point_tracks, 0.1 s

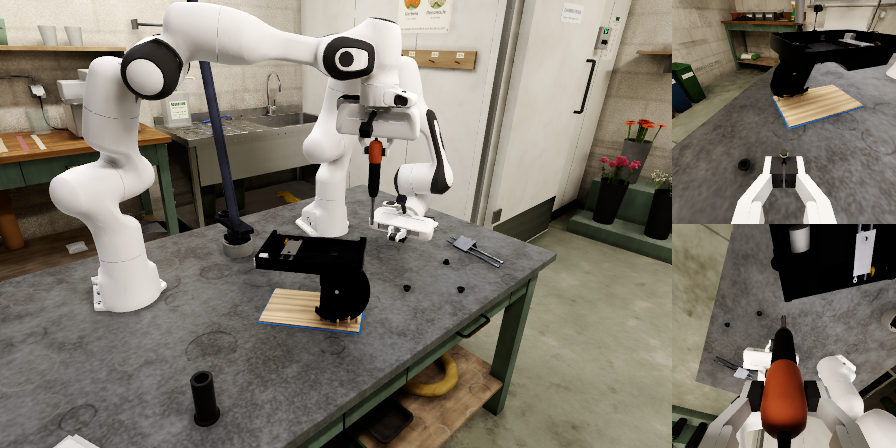R 97 -182 979, -2 91 42, -94 -16 31, 34. L 173 39 1197, -48 54 -69, -87 -21 44, 2. Camera 649, 2 -91 -41
0: (377.7, 98.1, 0.928)
1: (385.5, 150.1, 0.970)
2: (364.1, 147.8, 0.987)
10: (406.7, 214.7, 1.280)
11: (389.2, 235.1, 1.202)
12: (396.0, 236.7, 1.192)

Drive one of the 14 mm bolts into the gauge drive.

0: (386.9, 102.3, 0.964)
1: (387.3, 151.3, 1.013)
2: (379.4, 150.9, 1.015)
10: (406.7, 214.8, 1.280)
11: (389.4, 235.2, 1.201)
12: (395.7, 236.7, 1.193)
